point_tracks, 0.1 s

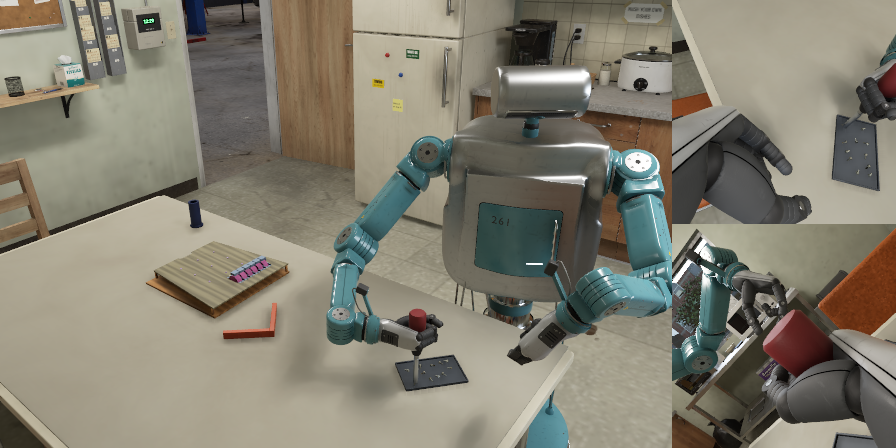R 232 225 1284, 90 -19 39, 43 44 -79, 0, tips 35 66 101, 20 39 67, 5 38 66. L 367 241 1151, -8 30 95, 65 -71 28, 14, tips 15 -26 124, 15 -68 125, 7 -44 74. Base. Camera 899, -3 -90 -43
0: (392.3, 337.9, 1.237)
1: (436.2, 320.9, 1.292)
2: (441.3, 326.2, 1.276)
3: (0.035, 0.066, 0.101)
4: (0.020, 0.039, 0.067)
5: (0.005, 0.038, 0.066)
10: (543.4, 336.8, 1.037)
11: (522.9, 336.9, 1.155)
12: (513.3, 350.0, 1.146)
13: (0.015, -0.026, 0.124)
14: (0.015, -0.068, 0.125)
15: (0.007, -0.044, 0.074)
base: (0.000, 0.000, 0.000)

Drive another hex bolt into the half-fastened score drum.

0: (389.1, 339.2, 1.235)
1: (433.2, 322.2, 1.289)
2: (438.2, 327.4, 1.273)
3: (0.034, 0.068, 0.100)
4: (0.022, 0.047, 0.057)
5: (0.006, 0.046, 0.058)
10: (543.3, 336.9, 1.036)
11: (522.8, 337.0, 1.155)
12: (513.2, 350.1, 1.146)
13: (0.015, -0.027, 0.124)
15: (0.006, -0.044, 0.074)
